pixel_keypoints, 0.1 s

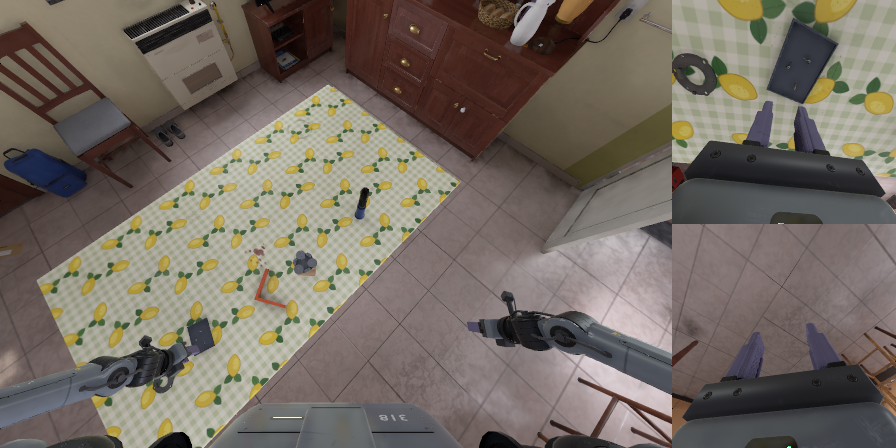R 480 338 738, 0 37 93, 100 0 0, 60. L -512 455 783, 1 37 93, 76 -60 23, 32. Base. Head 0 69. Camera 982, 0 -36 -93

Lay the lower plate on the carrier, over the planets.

R669655500 L315720493349699494335716494 E499500
